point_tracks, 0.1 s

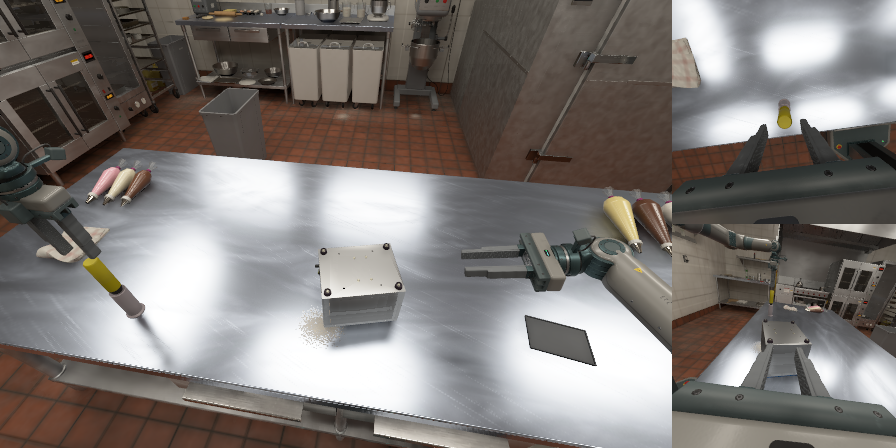R 306 90 666, -96 7 28, 16 -68 72, 40. L -570 57 640, 0 72 69, 99 10 -11, 60. Camera 747, 0 -72 -69
0: (527.0, 260.0, 0.633)
1: (469.9, 272.3, 0.645)
2: (465.4, 252.1, 0.688)
10: (39.0, 208.0, 0.557)
11: (93.9, 251.0, 0.636)
12: (61.7, 246.9, 0.645)

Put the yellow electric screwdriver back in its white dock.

done
